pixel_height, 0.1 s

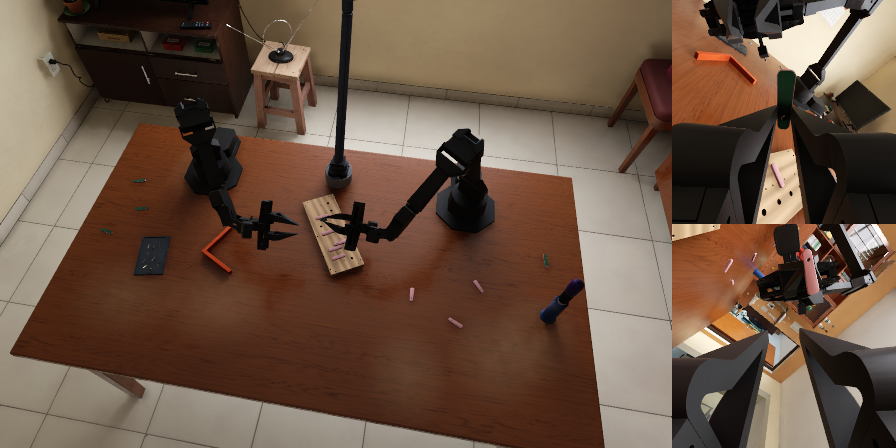R -137 1203 779, 98 0 -17, 13 -71 70, 26. L -37 1222 825, -92 16 36, 21 -58 79, 10. Camera 1395, -1 83 55, 100 1 0

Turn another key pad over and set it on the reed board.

R295228190501500500500 L320223175512487507490
